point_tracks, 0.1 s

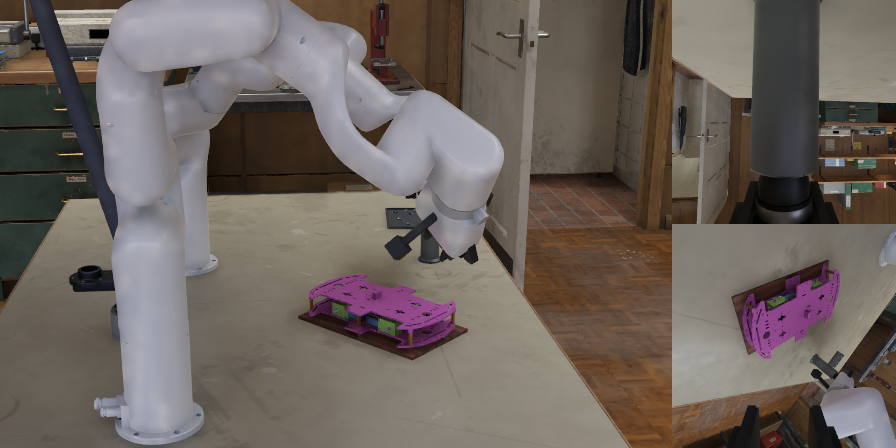R 159 22 1497, -5 41 91, -55 -77 31, 34. L 195 -62 2057, -17 -2 98, -98 8 -17, 31. Camera 709, 0 -95 -30
0: (454.5, 203.4, 1.387)
1: (452.3, 251.9, 1.488)
2: (431.1, 223.6, 1.505)
10: (447.1, 192.2, 1.938)
11: (418.4, 193.6, 2.052)
12: (442.3, 191.7, 2.061)

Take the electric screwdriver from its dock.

0: (452.9, 199.6, 1.391)
1: (456.7, 254.1, 1.488)
2: (425.0, 215.8, 1.512)
10: (446.9, 188.8, 1.935)
11: (420.9, 190.2, 2.050)
12: (439.5, 188.8, 2.057)
